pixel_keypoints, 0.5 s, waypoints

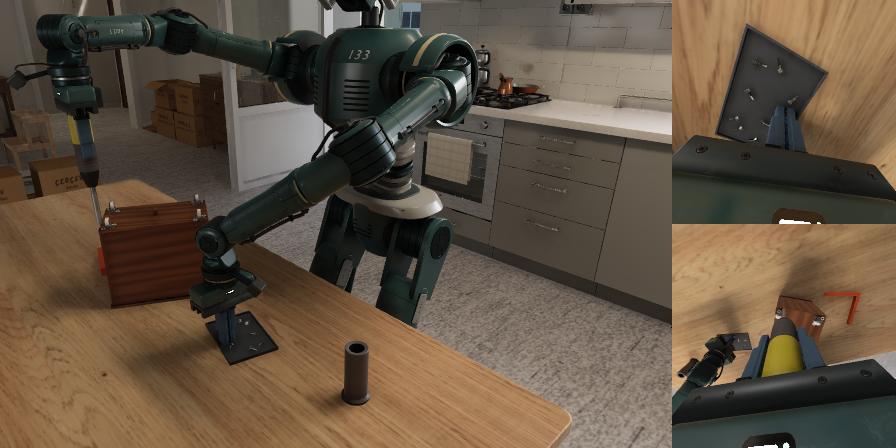R -482 -143 958, 0 92 38, -64 -29 71, 37. L -209 215 959, -1 93 38, -71 26 -65, 2. Base. Camera 577, 1 -93 -38

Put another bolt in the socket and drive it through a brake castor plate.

R237296501251394515248390488 L386583500388668502395663498 B500500500
